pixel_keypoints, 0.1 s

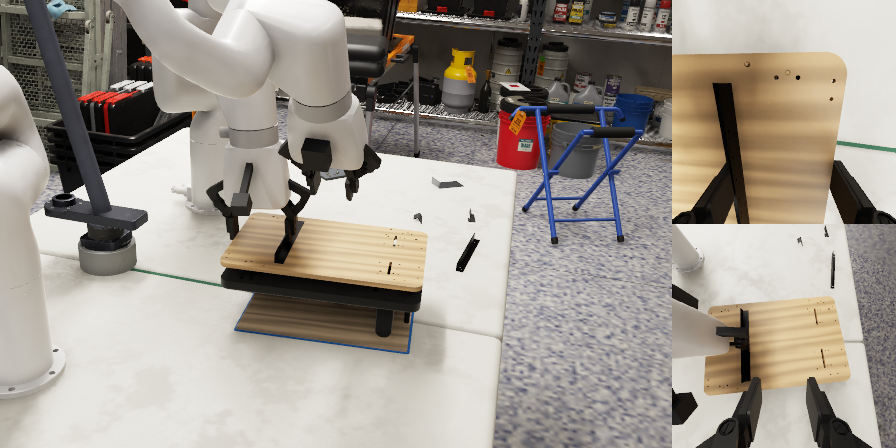R -5 -62 993, 8 60 80, 96 15 -21, 45. L -121 10 1142, 3 92 40, -99 -3 16, 85. Camera 610, 5 -91 -40

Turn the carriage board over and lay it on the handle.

L419410503397514502454515503
